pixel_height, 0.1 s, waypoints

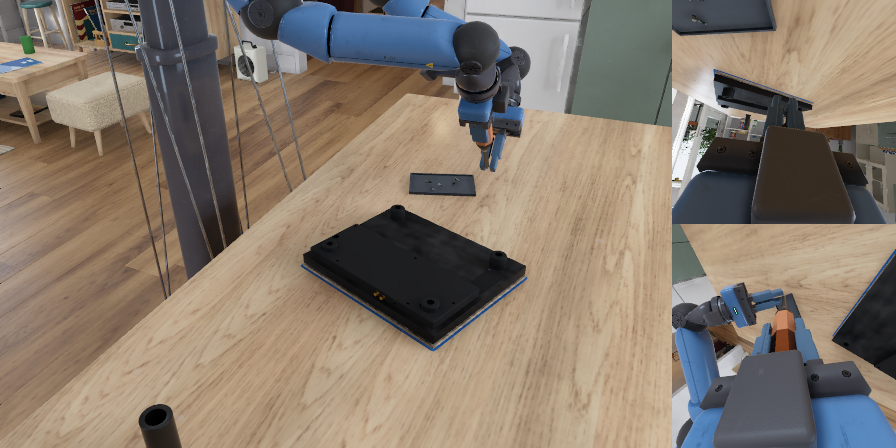R 253 415 999, 25 79 55, -33 61 -72, 31. L 299 540 1101, -28 75 -60, 90 0 -43, 9. Base. Camera 638, -2 52 85, 100 4 0

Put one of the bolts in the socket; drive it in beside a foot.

R481124228500500500469 L488163098500501500501 B500500500
